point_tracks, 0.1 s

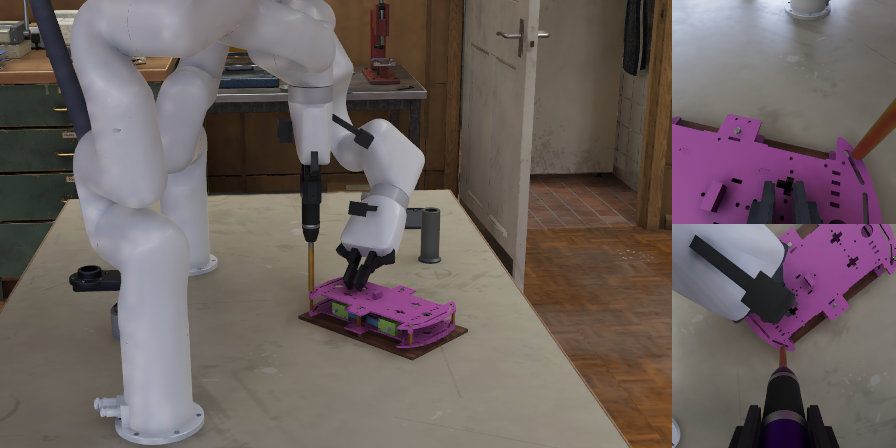R -43 -65 1733, -1 95 30, 14 30 -94, 31. L 37 91 1802, -36 82 -44, -88 -14 45, 12. Camera 709, 0 -95 -30
0: (309.7, 116.8, 1.697)
1: (308.2, 181.6, 1.757)
2: (311.5, 189.5, 1.709)
10: (378.8, 219.2, 1.855)
11: (348.0, 272.7, 1.809)
12: (363.9, 275.6, 1.795)

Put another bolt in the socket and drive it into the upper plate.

0: (309.1, 119.3, 1.697)
1: (307.7, 185.2, 1.750)
2: (310.3, 191.1, 1.713)
10: (378.2, 220.5, 1.856)
11: (347.4, 274.0, 1.811)
12: (363.3, 277.0, 1.796)
